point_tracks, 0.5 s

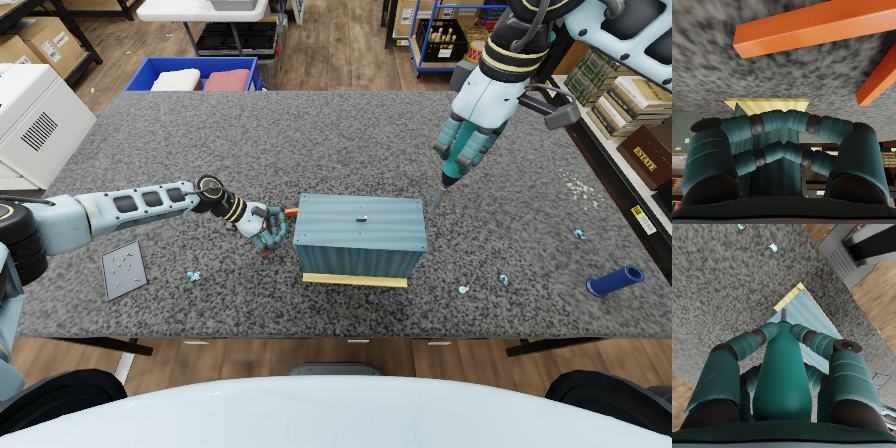R 191 -104 415, 1 53 85, -71 60 -37, 9, tips 21 -12 129, 19 14 129, -19 8 128, -19 -9 128. L -136 31 710, 67 43 61, 6 -85 53, 0, tips 19 7 108, 19 -5 107, -19 -6 108, -19 6 108. Base. Head 0 58. Camera 1438, 0 -53 -85
0: (497.4, 79.6, 0.313)
1: (463.4, 151.2, 0.420)
2: (453.2, 160.8, 0.409)
3: (0.021, -0.012, 0.129)
4: (0.019, 0.014, 0.129)
5: (-0.019, 0.008, 0.128)
6: (-0.019, -0.009, 0.128)
10: (244.0, 214.3, 0.637)
11: (284.4, 231.4, 0.715)
12: (283.1, 238.0, 0.704)
13: (0.019, 0.007, 0.108)
14: (0.019, -0.005, 0.107)
15: (-0.019, -0.006, 0.108)
16: (-0.019, 0.006, 0.108)
base: (0.000, 0.000, 0.000)
head: (0.001, 1.013)

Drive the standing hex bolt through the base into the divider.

0: (411.6, 76.7, 0.324)
1: (397.4, 148.4, 0.430)
2: (389.5, 154.7, 0.422)
3: (0.018, 0.010, 0.117)
4: (0.019, -0.020, 0.107)
5: (-0.019, -0.021, 0.107)
6: (-0.019, 0.020, 0.108)
10: (243.8, 214.3, 0.637)
11: (284.2, 231.4, 0.715)
12: (282.9, 238.0, 0.704)
13: (0.019, 0.005, 0.106)
14: (0.019, -0.001, 0.105)
15: (-0.019, -0.001, 0.105)
16: (-0.019, 0.001, 0.105)
